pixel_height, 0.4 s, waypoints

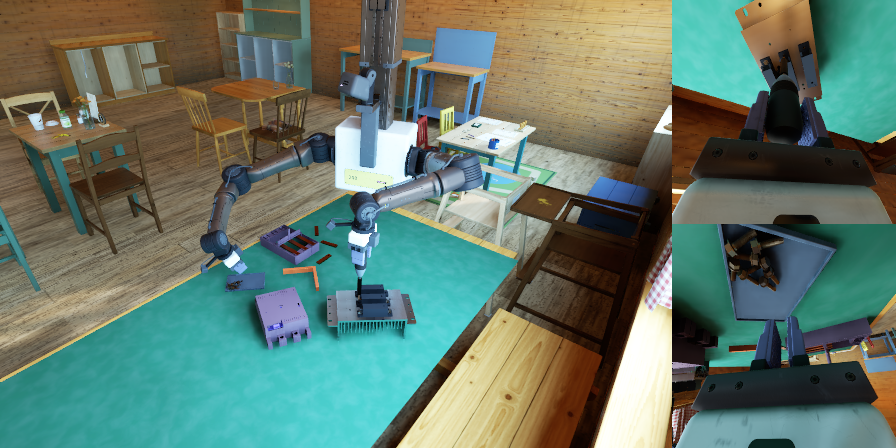R -363 954 1224, 37 88 29, -56 -4 83, 12. L 81 733 997, -1 100 0, 47 0 88, 37. Base. Camera 1024, 0 53 85, 100 0 0

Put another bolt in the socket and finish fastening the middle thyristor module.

R238277020497494497500 L360255292500500500464
